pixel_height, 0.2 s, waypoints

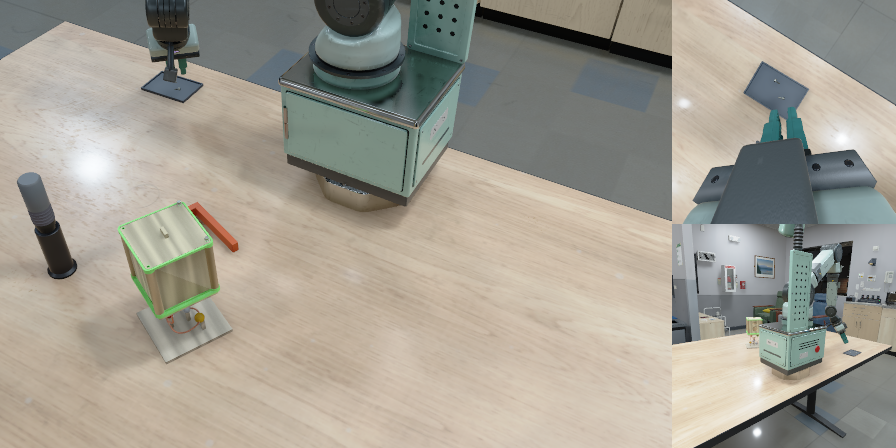R -324 806 1295, -13 86 49, 97 0 26, 12. Camera 893, 1 70 72, 100 -1 0

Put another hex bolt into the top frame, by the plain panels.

R187066081494526499500
